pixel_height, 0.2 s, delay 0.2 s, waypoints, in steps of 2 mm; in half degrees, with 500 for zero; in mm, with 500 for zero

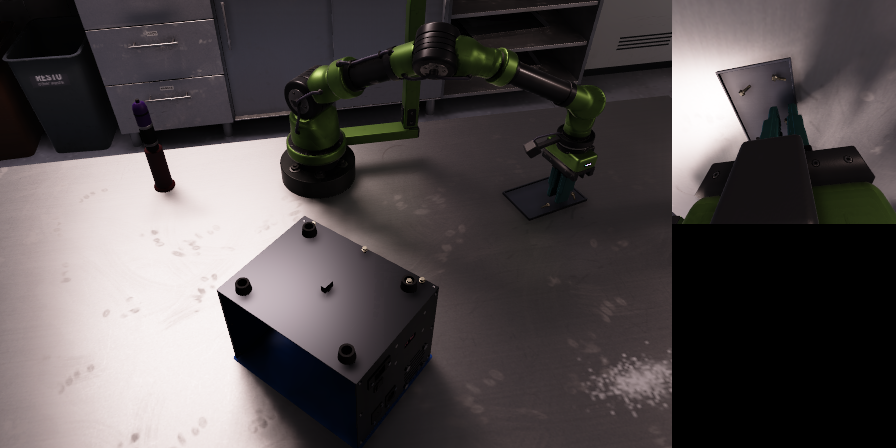R 434 796 912, 0 100 0, 40 0 -92, 14. Camera 1587, -3 69 72, 100 4 0

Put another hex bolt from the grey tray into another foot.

R553197391500501500500
